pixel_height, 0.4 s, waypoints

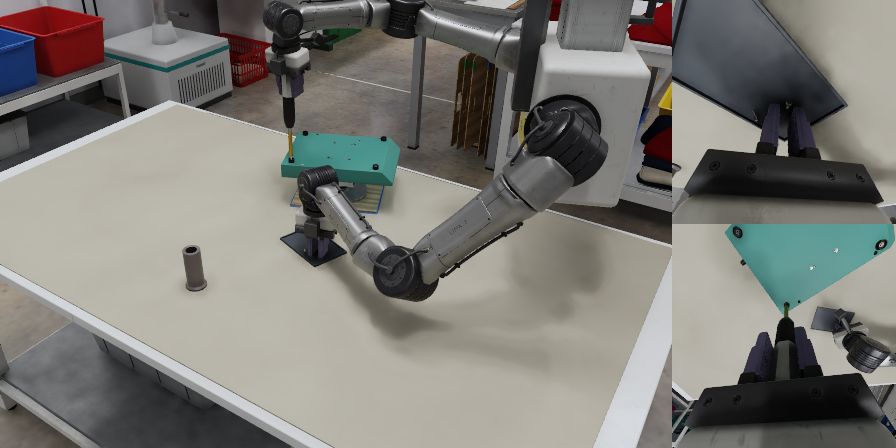R -113 576 1530, 6 99 10, 83 0 -55, 28. L -47 882 1282, -2 100 -6, 94 0 -34, 14. Base. Camera 899, 0 53 85, 100 1 0

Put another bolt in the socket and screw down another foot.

R290089319500499500472 L317248018500500500492 B500500500
